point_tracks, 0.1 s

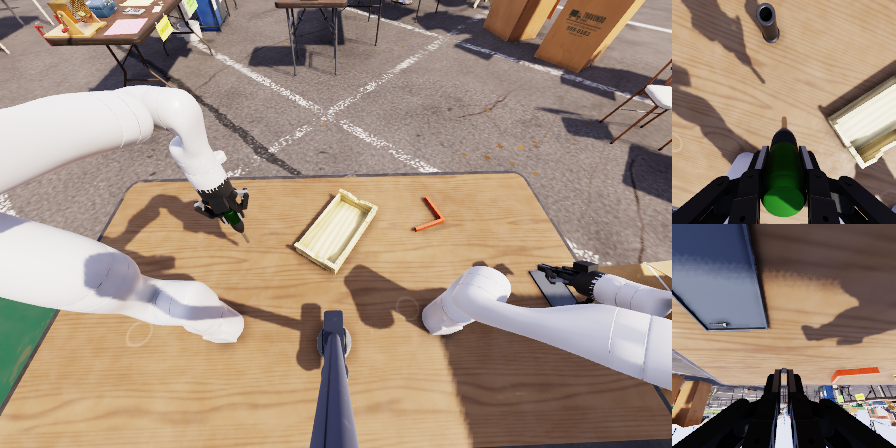R 670 143 757, -14 -15 98, -98 14 -12, 6. L -289 -24 665, -1 55 84, 93 -31 21, 32. Camera 1573, 0 -54 -84
0: (592.1, 283.2, 0.640)
1: (550.5, 267.5, 0.759)
2: (543.2, 268.8, 0.756)
10: (212.5, 185.0, 0.565)
11: (240.4, 211.5, 0.671)
12: (221.1, 217.1, 0.660)

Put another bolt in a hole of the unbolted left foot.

0: (576.0, 268.3, 0.638)
1: (535.6, 258.9, 0.758)
2: (530.0, 259.8, 0.755)
10: (212.4, 184.8, 0.564)
11: (234.4, 213.0, 0.667)
12: (227.0, 215.2, 0.663)
